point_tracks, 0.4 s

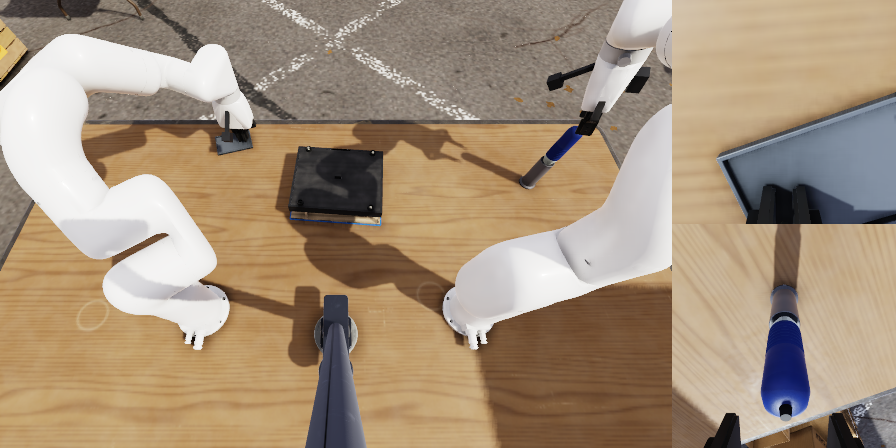R 586 -245 714, 22 54 81, 48 -78 40, 52. L -306 -294 1002, 0 45 89, -100 -6 3, 10. Head 0 63. Camera 788, 0 -45 -89
0: (614.3, 67.6, 0.617)
1: (585.5, 127.2, 0.699)
2: (590.3, 107.1, 0.728)
10: (229.4, 103.0, 0.895)
11: (236.2, 132.3, 1.003)
12: (245.4, 132.8, 1.002)
head: (-0.001, 1.100)

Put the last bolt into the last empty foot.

0: (614.2, 67.5, 0.617)
1: (585.4, 127.2, 0.699)
2: (590.2, 107.0, 0.728)
10: (229.3, 103.5, 0.897)
11: (237.6, 132.9, 1.004)
12: (243.7, 133.2, 1.004)
head: (-0.003, 1.100)
